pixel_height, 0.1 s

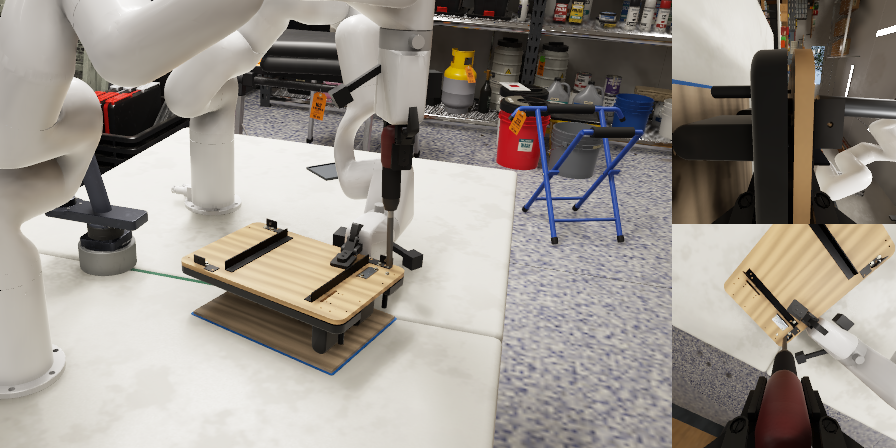R 110 321 1011, 1 100 -7, -25 7 97, 34. L 41 528 1015, -39 2 -92, -2 -100 -1, 24. Camera 610, 2 40 91, 100 -5 0

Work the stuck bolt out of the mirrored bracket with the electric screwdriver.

R396150288499500501515 L341271077504500499476
